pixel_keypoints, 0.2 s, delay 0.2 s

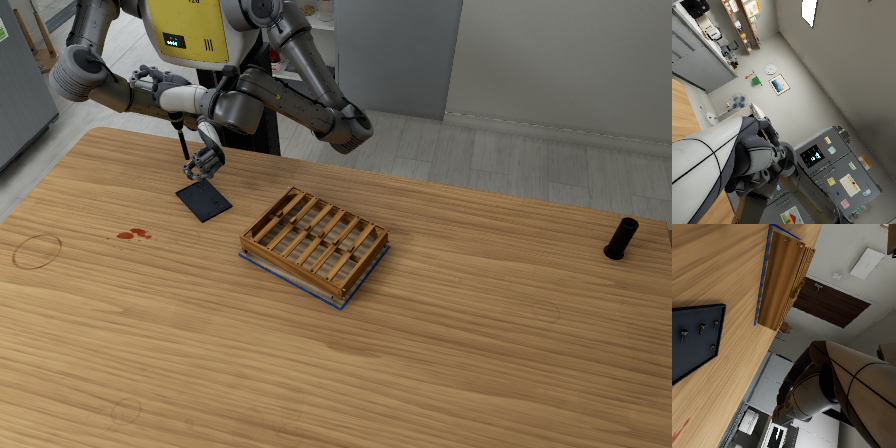R -369 -118 1373, -60 73 -34, 78 43 -46, 0, tips 19 45 122, 20 56 123, 7 48 68, -11 47 60. L -399 -350 1208, -53 -71 47, 84 -37 40, 0, tips 25 -82 121, 26 -86 103, 5 -35 64, -12 -33 59. Base. Camera 1816, -1 -68 -73

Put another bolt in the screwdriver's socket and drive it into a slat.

R383368486349413482354418482t501505499i501496498m500500500r500500500 L340316506323267506315271506t503487489i499507500m500495497r500498497 B500500500
